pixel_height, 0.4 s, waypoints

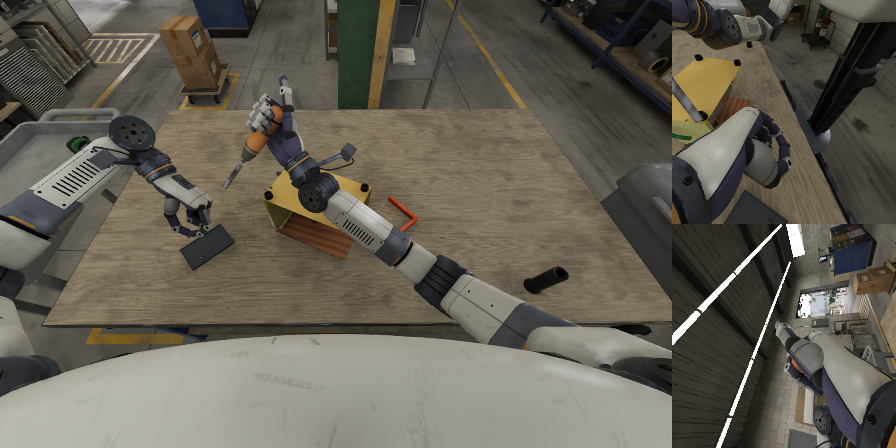R -159 248 430, -61 -79 -4, -16 7 99, 0, tips 66 95 79, 21 35 71, 5 31 65, -11 28 63, -28 41 73. L -324 476 264, -13 79 -60, -99 -15 3, 0, tips 19 -41 106, 19 -53 107, 6 -45 63, -11 -43 56, -22 -42 51. Base. Head 0 58. Camera 718, 0 85 53, 100 0 0

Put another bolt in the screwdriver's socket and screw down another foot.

R257081483498500504500t497501500i500501495m500504494r500503495l500501498 L193227274478476508501t501496498i500503498m500500500r500500500l500500500 B500500500
